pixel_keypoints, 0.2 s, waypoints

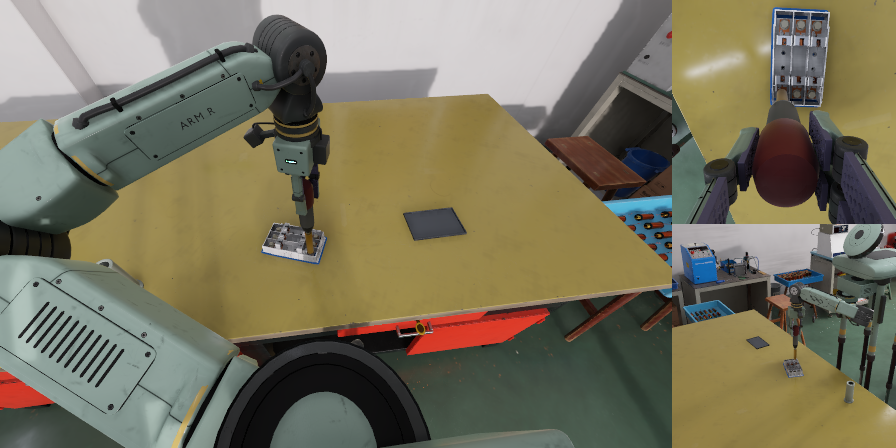R -61 -50 510, -2 61 79, 19 -77 61, 36. Base. Camera 574, 0 -63 -77

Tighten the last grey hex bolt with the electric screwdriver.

R462384511466468529469457486 B500500500
